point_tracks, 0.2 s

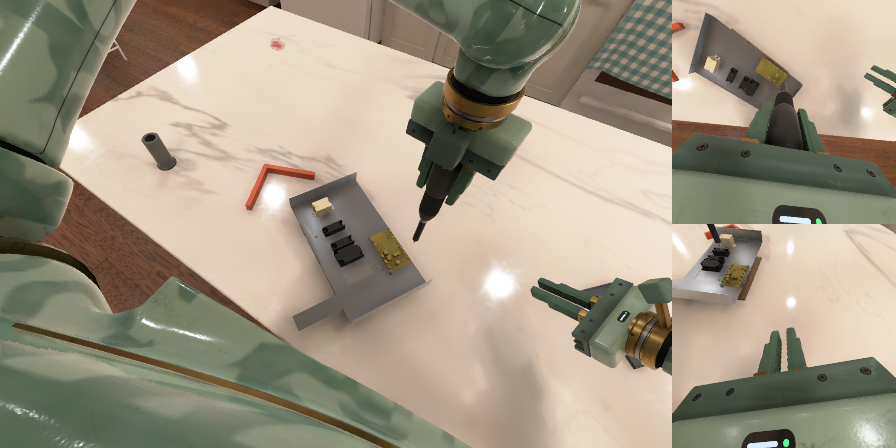R 342 108 510, -47 -28 84, 72 -67 18, 9. L 137 -50 413, 0 53 85, 76 55 -35, 34. Base. Head 28 58. Camera 600, 0 -53 -85
0: (635.8, 330.8, 0.409)
1: (537.1, 295.2, 0.507)
2: (547.9, 282.6, 0.512)
10: (471.9, 109.2, 0.311)
11: (456.2, 195.8, 0.403)
12: (420.6, 174.9, 0.422)
base: (0.000, 0.000, 0.000)
head: (0.490, 1.011)

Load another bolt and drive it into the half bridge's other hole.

0: (666.9, 323.2, 0.402)
1: (564.0, 302.7, 0.510)
2: (572.6, 288.0, 0.515)
10: (420.4, 111.0, 0.334)
11: (411.3, 192.5, 0.426)
12: (388.2, 173.5, 0.444)
head: (0.489, 1.011)
